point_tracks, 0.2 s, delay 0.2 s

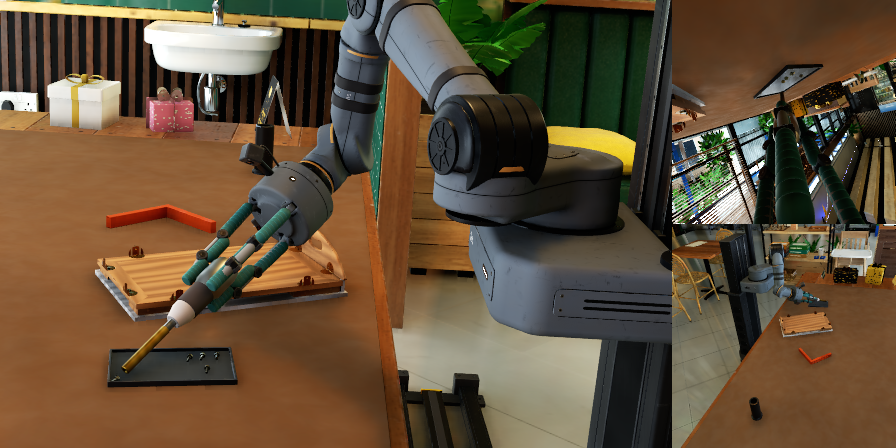R -157 76 1310, -57 61 -54, 81 49 -31, 37. Base. Camera 528, 6 -96 -28
0: (267.6, 224.9, 1.375)
1: (190.9, 272.7, 1.318)
2: (226.5, 296.0, 1.301)
base: (0.000, 0.000, 0.000)

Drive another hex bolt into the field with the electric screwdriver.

0: (266.7, 229.5, 1.371)
1: (194.8, 281.1, 1.312)
2: (219.7, 297.4, 1.299)
